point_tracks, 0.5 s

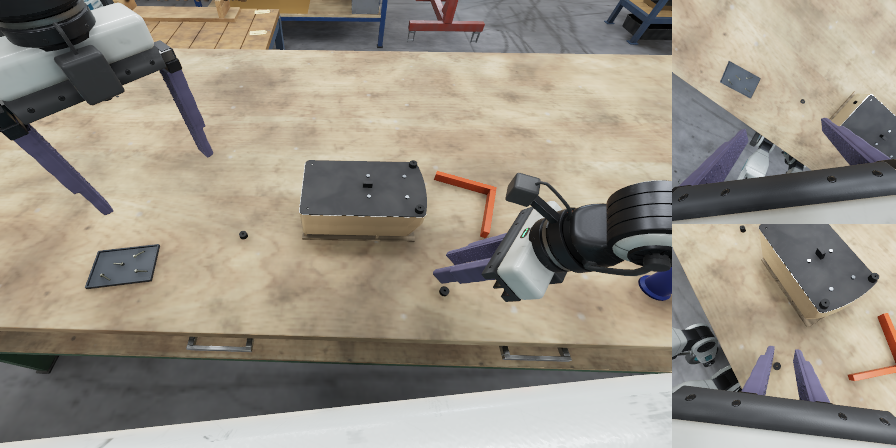R 187 69 498, -36 27 89, 65 -62 45, 34. L -232 -67 388, 1 57 82, 71 -59 40, 128. Base. Head -5 55. Camera 1276, 0 -58 -82
0: (513.8, 251.7, 0.391)
1: (440.8, 276.6, 0.486)
2: (456.5, 254.3, 0.510)
10: (91.2, 81.7, 0.289)
11: (204.9, 143.2, 0.417)
12: (95.3, 203.3, 0.359)
base: (0.000, 0.000, 0.000)
head: (-0.091, 0.953)

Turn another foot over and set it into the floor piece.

0: (513.9, 274.2, 0.407)
1: (442.0, 294.3, 0.500)
2: (455.3, 270.4, 0.525)
10: (91.4, 81.8, 0.289)
11: (204.9, 143.2, 0.418)
12: (95.3, 203.2, 0.359)
